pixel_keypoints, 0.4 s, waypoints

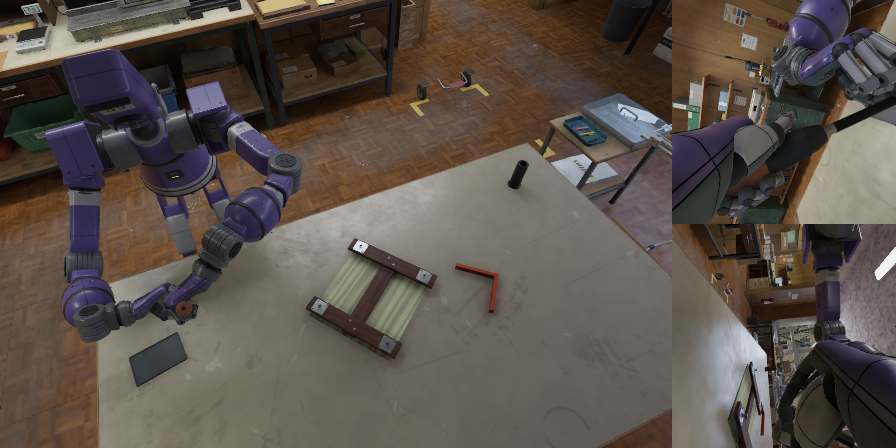R -389 223 1045, 84 41 35, 34 -91 25, 0, tips 18 40 106, 19 52 108, 7 44 64, -10 42 57. L -337 244 898, 10 97 20, 95 -15 26, 0, tips 65 -96 79, 21 -30 71, 5 -26 64, -11 -25 57. Base. Camera 1119, -5 -61 -79

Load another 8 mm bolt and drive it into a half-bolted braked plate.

R309600503352630502357615504t500502499i501496497m500500501r500500500 L344583499358654499349657499t499499501i500500498m500497497r500498497 B500500500
